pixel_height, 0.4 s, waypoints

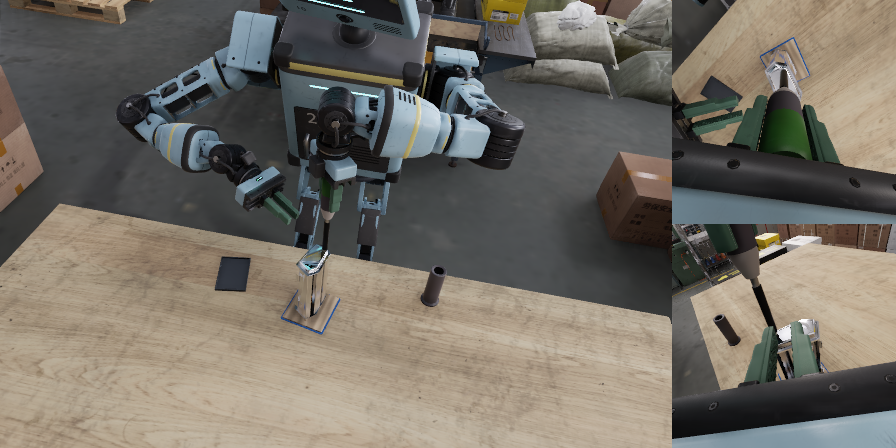R -44 756 847, 74 24 -63, -65 0 -76, 16. L 39 675 813, 0 100 -1, 46 -1 -89, 36. Base. Camera 1007, 5 67 74, 100 -8 0

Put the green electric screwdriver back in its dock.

R289215251500500500500 L329196339501499500491 B500500500
